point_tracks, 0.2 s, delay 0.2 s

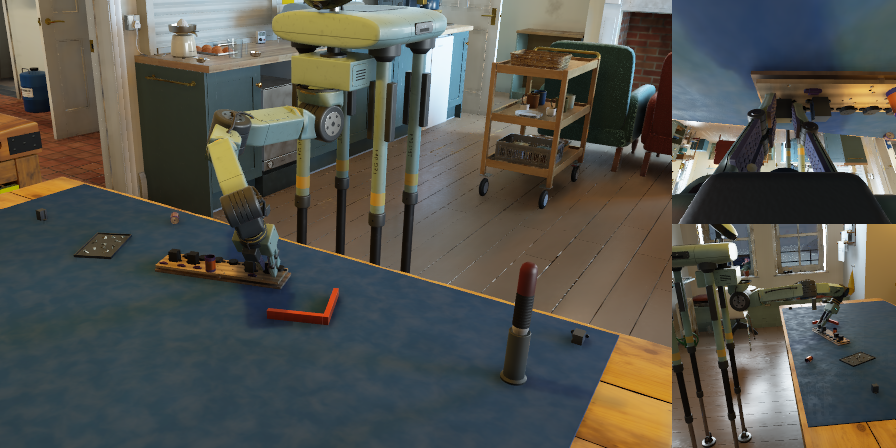R -158 94 1531, 13 53 84, -97 -11 22, 19. Base. Camera 707, 2 -93 -37
0: (254.7, 237.5, 1.430)
1: (274.7, 264.8, 1.526)
2: (258.7, 262.7, 1.535)
base: (0.000, 0.000, 0.000)

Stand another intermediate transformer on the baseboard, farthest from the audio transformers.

0: (254.6, 238.8, 1.430)
1: (272.7, 265.8, 1.528)
2: (260.5, 264.2, 1.534)
